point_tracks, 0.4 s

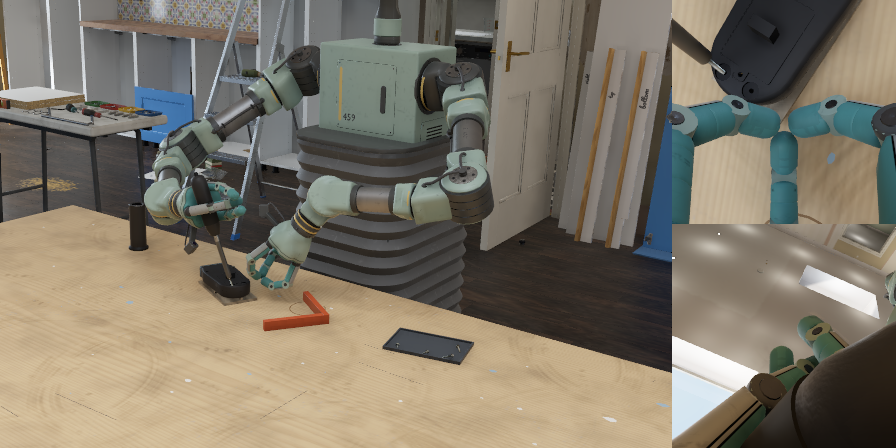R -206 -35 1709, 67 4 -74, 70 -37 61, 26, tips 0 27 135, 13 12 155, -17 8 155. L -160 116 1835, -61 71 35, 4 -41 91, 7, tips 0 12 133, 10 -6 133, -10 -6 133. Base. Camera 689, 3 -96 -29
0: (194.9, 203.4, 1.798)
1: (219.5, 209.3, 1.695)
2: (238.0, 200.7, 1.723)
3: (0.000, 0.027, 0.135)
4: (0.013, 0.012, 0.155)
5: (-0.017, 0.008, 0.155)
10: (292.2, 237.8, 1.793)
11: (259.1, 275.5, 1.848)
12: (257.4, 281.6, 1.823)
13: (0.000, 0.012, 0.133)
14: (0.010, -0.006, 0.133)
15: (-0.010, -0.006, 0.133)
base: (0.000, 0.000, 0.000)

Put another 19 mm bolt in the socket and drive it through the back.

0: (215.2, 197.8, 1.795)
1: (242.1, 211.8, 1.696)
2: (261.5, 206.8, 1.727)
3: (0.002, 0.036, 0.127)
4: (0.012, 0.009, 0.155)
5: (-0.015, 0.005, 0.154)
10: (292.2, 237.8, 1.793)
11: (259.0, 275.5, 1.847)
12: (257.4, 281.6, 1.823)
